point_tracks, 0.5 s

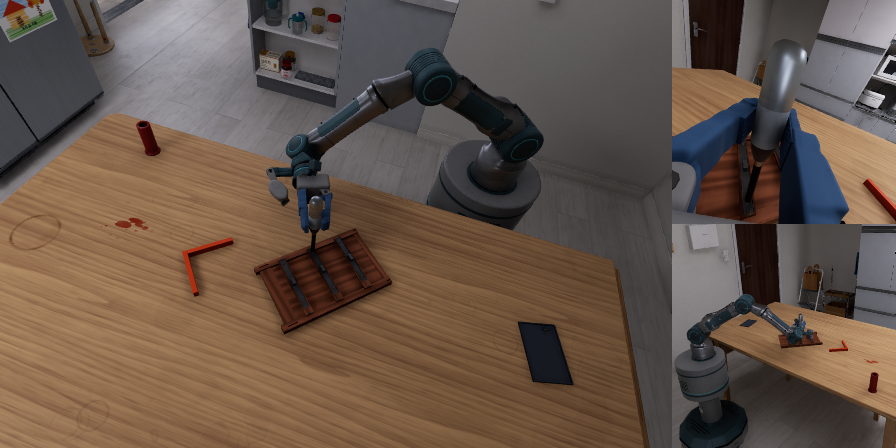R -65 3 903, 10 81 -57, -99 3 -13, 29. Base. Camera 887, 9 -61 -79
0: (305.2, 186.2, 0.971)
1: (318.0, 224.2, 0.906)
2: (297.4, 224.7, 0.899)
base: (0.000, 0.000, 0.000)

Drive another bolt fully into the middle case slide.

0: (304.8, 186.8, 0.973)
1: (311.7, 224.9, 0.906)
2: (303.1, 225.2, 0.903)
